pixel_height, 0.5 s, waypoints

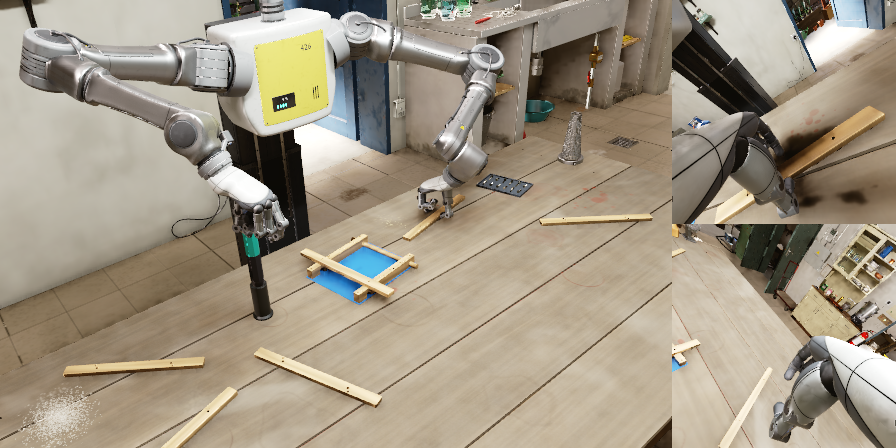R -183 574 961, 0 100 0, 88 0 -48, 21, tips 15 24 122, 17 77 123, 7 47 81, -11 43 71. L 226 862 1516, -2 100 1, 77 2 -64, 21, tips 15 -25 122, 17 -77 124, 7 -47 80, -11 -44 71. Base. Camera 876, -4 50 87, 100 7 0

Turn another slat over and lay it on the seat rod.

R265250276499523500499t500500500i500500500m500500500r500500500 L441197068500472499501t500500500i500499500m500500500r500500500 B500500500
